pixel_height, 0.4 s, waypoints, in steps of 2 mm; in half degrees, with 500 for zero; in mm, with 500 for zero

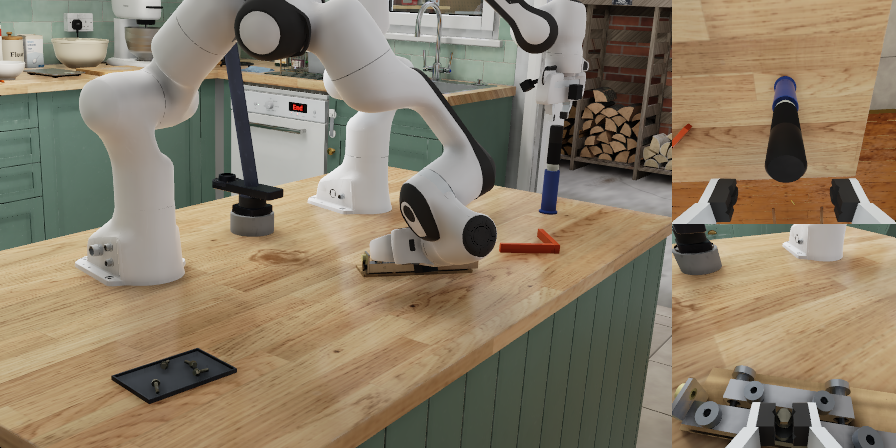R 160 477 1570, -32 35 88, 93 -3 36, 11. L 572 280 2114, -1 100 0, 65 0 76, 62. Camera 1295, 1 27 96, 100 -3 0

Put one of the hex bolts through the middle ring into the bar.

R408249406502501501489 L556114508
